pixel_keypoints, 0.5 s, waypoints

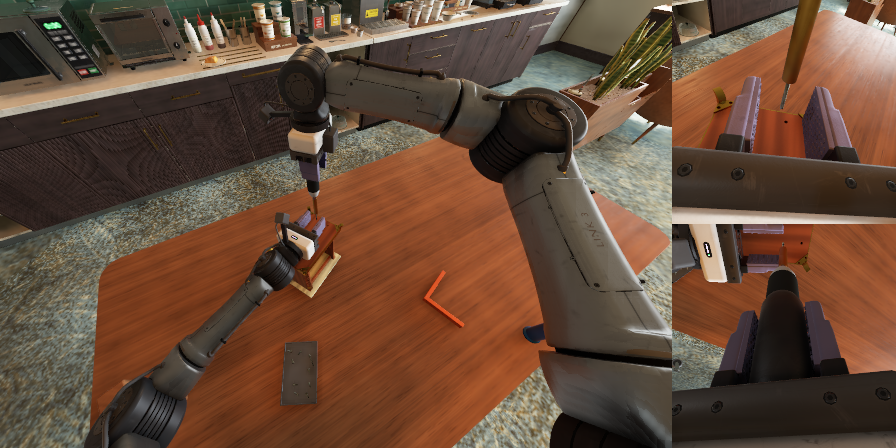R -47 -122 490, -1 59 81, 28 -77 57, 34. L -61 -8 628, 49 -68 55, 87 39 -29, 37. Base. Head -27 54. Camera 762, 0 -59 -81

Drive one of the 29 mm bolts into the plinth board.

R489350588489426592491418551 L449521507491506542459484566 B500500500 E500500
